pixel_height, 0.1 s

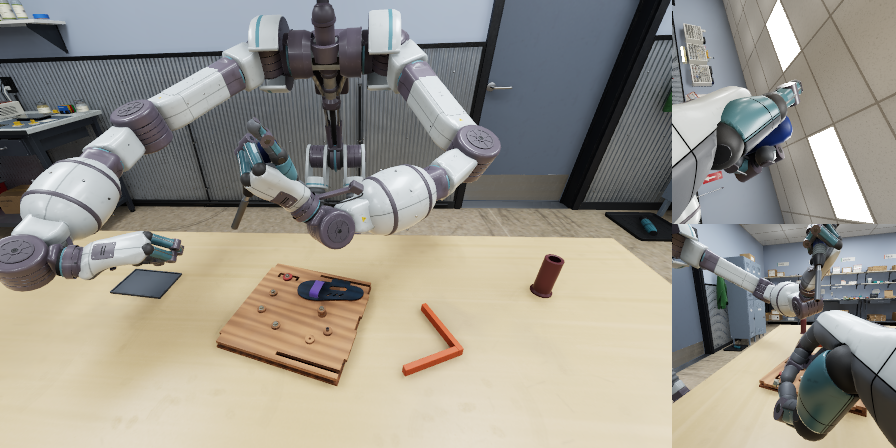R -388 419 559, 44 69 58, 89 -44 -15, 0, tips 24 49 133, 28 68 135, 9 55 79. L -167 125 541, -47 -73 50, 49 26 83, 0, tips 87 -117 98, 31 -42 88, 7 -42 72. Base. Camera 550, -2 52 85, 100 3 0

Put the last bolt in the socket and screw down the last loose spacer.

R180255137510515499500t500503499i501495497m500500501 L243126426500500500500t497498501i500500493m500496498 B500500500
